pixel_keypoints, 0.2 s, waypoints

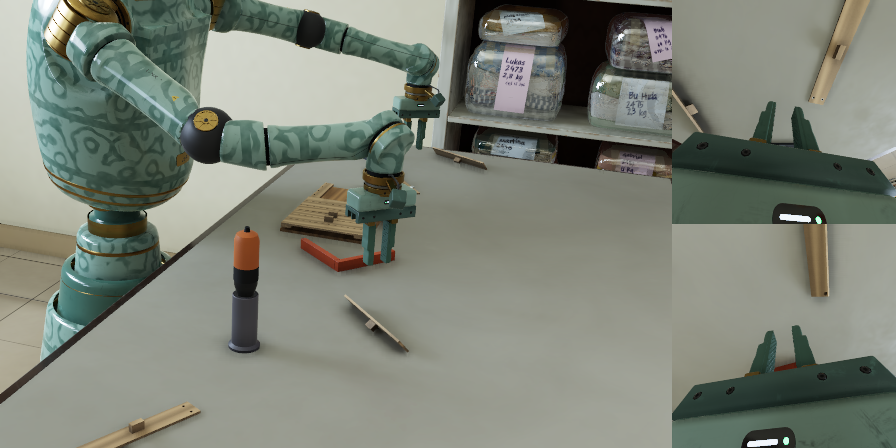R 71 55 1519, -6 94 35, -89 11 -44, 24. L 194 -201 2237, -6 94 34, -95 5 -31, 24. Base. Camera 643, 6 -94 -34

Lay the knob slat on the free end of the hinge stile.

R545447500 L580311500 B500499500
